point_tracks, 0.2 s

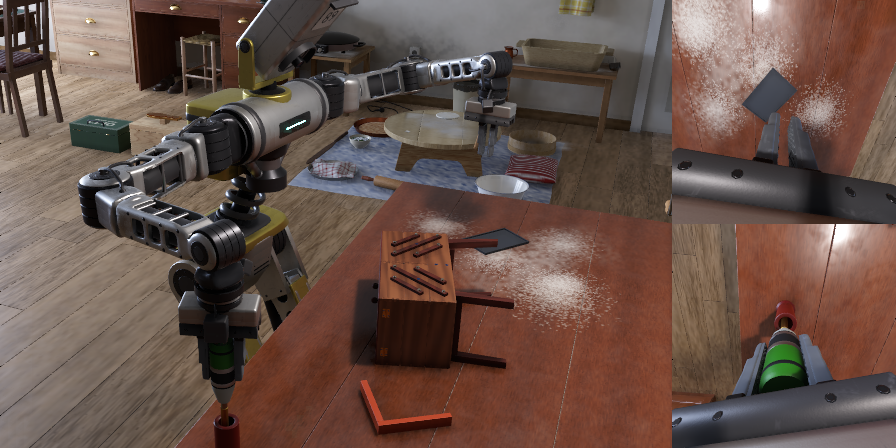R -168 217 1170, -3 90 43, 100 4 -3, 37. L 364 -180 1914, -3 91 41, -87 -23 45, 12. Base. Camera 885, 2 -91 -41
0: (219.0, 299.7, 1.118)
1: (203.2, 368.1, 1.171)
2: (241.0, 370.0, 1.169)
10: (490.3, 101.0, 1.864)
11: (478.8, 147.9, 1.921)
12: (491.1, 150.3, 1.906)
base: (0.000, 0.000, 0.000)

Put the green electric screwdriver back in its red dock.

0: (219.6, 314.0, 1.127)
1: (216.2, 382.0, 1.180)
2: (229.5, 382.6, 1.179)
10: (490.1, 101.1, 1.864)
11: (478.6, 148.0, 1.921)
12: (491.0, 150.4, 1.907)
